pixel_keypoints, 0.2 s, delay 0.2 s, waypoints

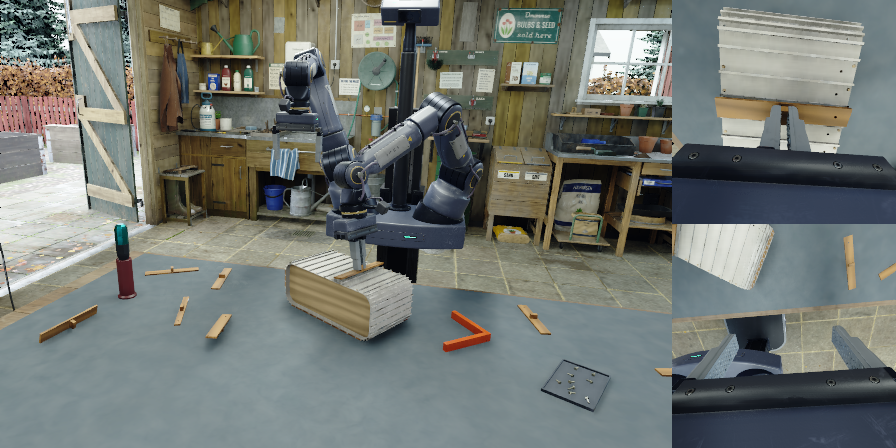R -110 -191 1336, -3 96 28, -97 -9 21, 110. L 58 101 1177, 10 98 16, -70 18 -69, 7. Base. Camera 567, 3 -96 -28

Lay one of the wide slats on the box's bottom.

R461334500 L517491502519562505524560500
